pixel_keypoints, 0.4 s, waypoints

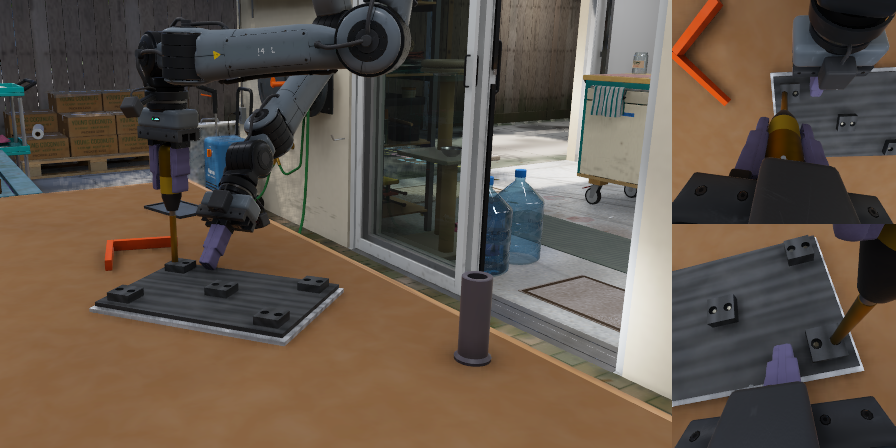R -215 61 1193, -28 86 -43, -92 -10 38, 0. L -275 -68 1168, -2 97 25, 82 15 -55, 35. Base. Camera 400, 1 -97 -26

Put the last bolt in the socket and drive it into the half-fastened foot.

R397466502378555502368553502 L334335501346446504327441499 B500500500
